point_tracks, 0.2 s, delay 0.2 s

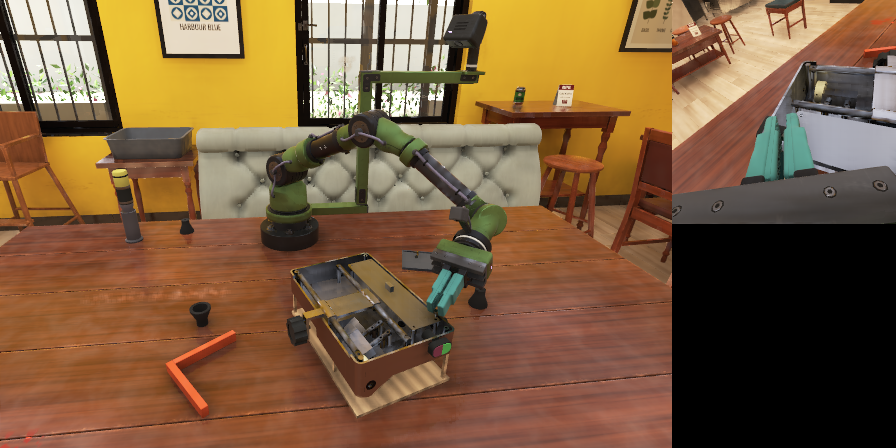R 170 133 668, -56 66 -51, -80 -25 55, 8. Camera 535, 1 -91 -42
0: (465.5, 253.2, 0.729)
1: (445.1, 306.2, 0.660)
2: (429.1, 300.1, 0.676)

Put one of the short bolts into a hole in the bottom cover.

0: (464.9, 256.4, 0.732)
1: (442.3, 308.6, 0.665)
2: (430.9, 304.2, 0.676)
